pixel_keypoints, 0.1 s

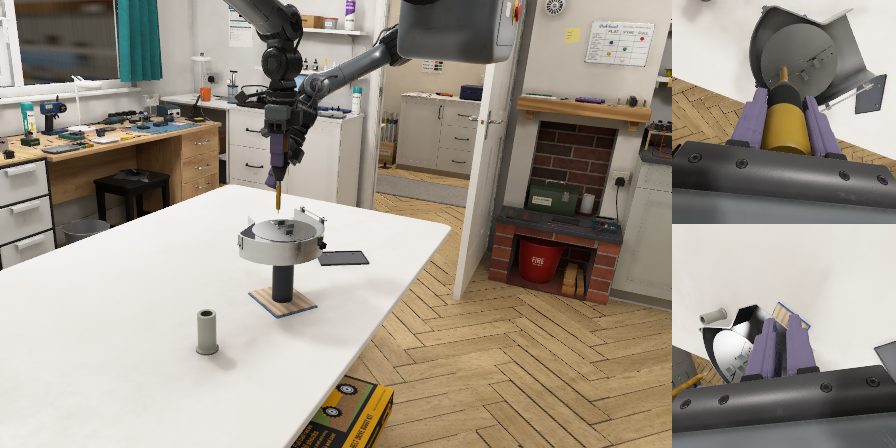R -173 -111 1494, -39 92 -10, 19 18 97, 13. L -127 -148 1242, -6 94 33, 16 -32 93, 36. Base. Camera 652, 6 -94 -33

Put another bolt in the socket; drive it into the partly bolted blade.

R455373498440435512447438510 L457332489457409486452416492
